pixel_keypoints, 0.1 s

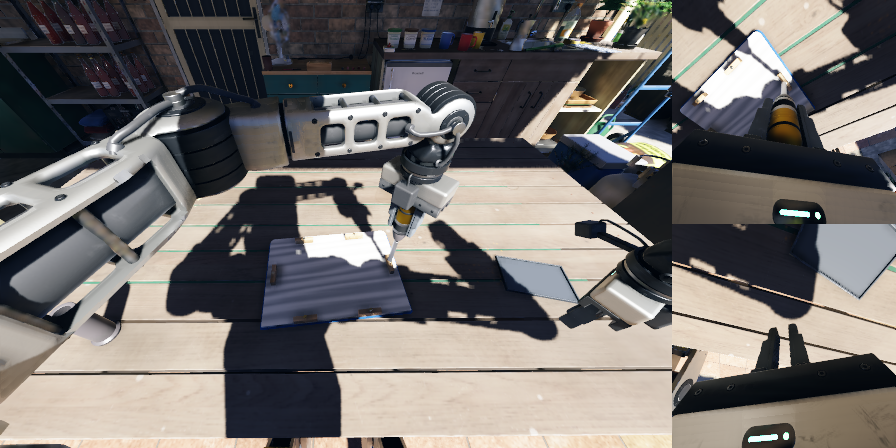R 403 156 378, 0 68 73, 87 -36 33, 14. L 130 1 438, -2 68 74, 72 52 -46, 32. Base. Head 1 47. Camera 475, 0 -68 -73

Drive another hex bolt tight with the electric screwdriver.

R808584501 L582426509573511513556494501 B500500500 E500500
